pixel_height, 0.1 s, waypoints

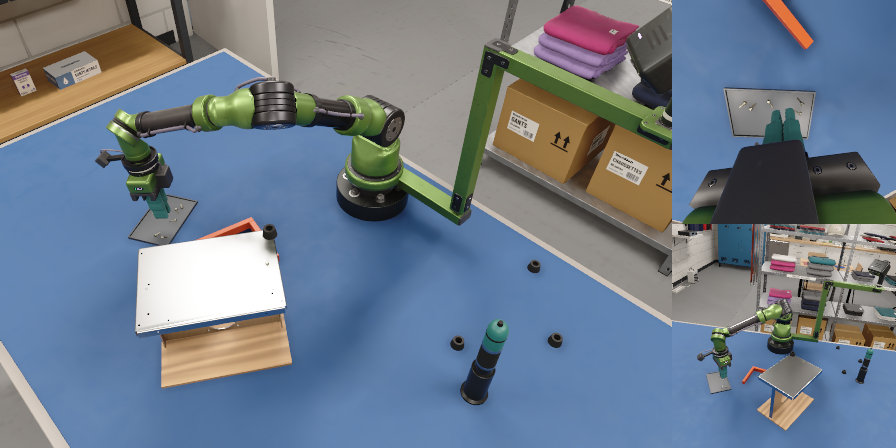R -370 852 850, 8 100 -1, -6 0 -100, 6. Camera 913, 0 72 69, 100 -1 0

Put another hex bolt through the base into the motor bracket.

R173207099502467486494
